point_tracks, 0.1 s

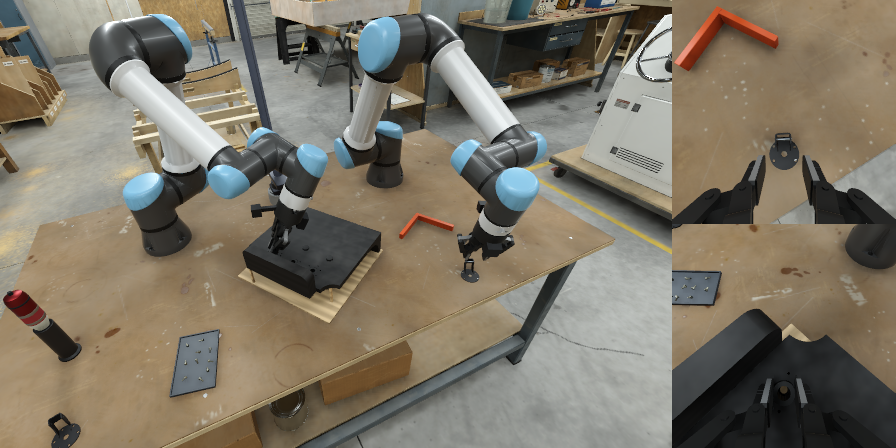R -170 59 921, -41 77 49, -22 -61 76, 22. L 374 78 886, 7 54 84, 99 3 -10, 40. Camera 724, -5 -78 -63
0: (288.6, 210.1, 0.863)
1: (274.2, 249.4, 0.905)
2: (272.9, 239.4, 0.937)
10: (490.6, 228.5, 0.785)
11: (487.8, 252.8, 0.882)
12: (464.4, 251.9, 0.889)

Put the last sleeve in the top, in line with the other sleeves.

0: (288.8, 210.2, 0.862)
1: (273.8, 246.8, 0.913)
2: (273.2, 241.9, 0.929)
10: (490.6, 228.5, 0.785)
11: (487.8, 252.7, 0.882)
12: (464.4, 251.9, 0.888)
